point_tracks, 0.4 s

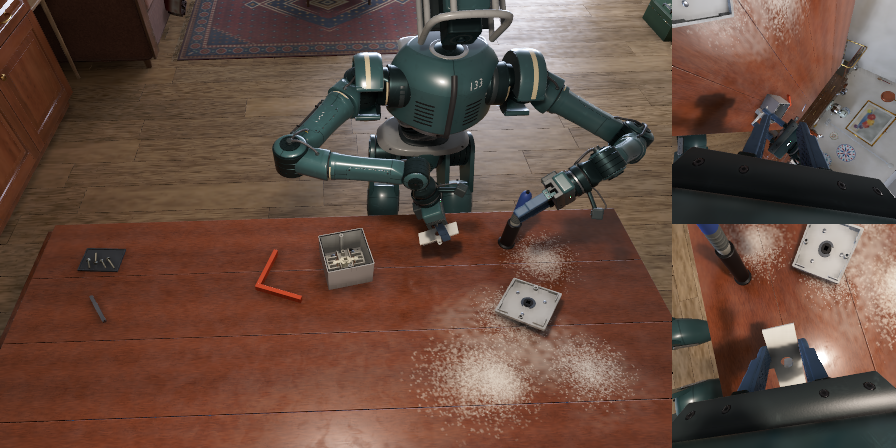R 280 14 1251, 45 63 63, -2 72 -70, 40. L 433 -22 1124, -80 54 28, -45 -21 -87, 37. Base. Camera 1121, -1 -64 -77
0: (427.8, 198.0, 1.174)
1: (441.5, 220.4, 1.271)
2: (444.7, 237.0, 1.230)
10: (568.8, 184.6, 1.090)
11: (519.5, 210.6, 1.099)
12: (522.2, 216.0, 1.148)
base: (0.000, 0.000, 0.000)

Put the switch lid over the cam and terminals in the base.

0: (415.7, 197.0, 1.147)
1: (450.6, 210.3, 1.213)
2: (450.5, 226.7, 1.185)
10: (565.5, 180.9, 1.088)
11: (511.3, 196.2, 1.102)
12: (516.9, 210.8, 1.133)
